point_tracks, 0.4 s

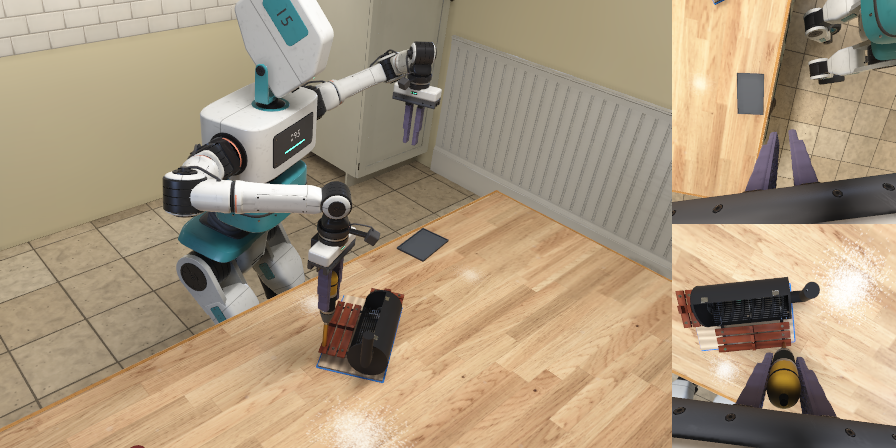R -16 168 1388, -6 83 55, -47 46 -75, 36. L 221 -251 1844, -6 84 55, -88 -31 37, 17. Base. Camera 1094, 6 -83 -55
0: (330.9, 255.0, 1.322)
1: (333.6, 291.5, 1.408)
2: (321.6, 305.2, 1.367)
10: (414.9, 100.0, 1.779)
11: (403.9, 136.6, 1.851)
12: (415.3, 139.8, 1.838)
base: (0.000, 0.000, 0.000)

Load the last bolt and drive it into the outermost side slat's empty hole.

0: (330.5, 256.2, 1.323)
1: (332.5, 293.7, 1.406)
2: (322.5, 305.1, 1.372)
10: (415.0, 100.0, 1.778)
11: (404.0, 136.7, 1.851)
12: (415.4, 139.8, 1.837)
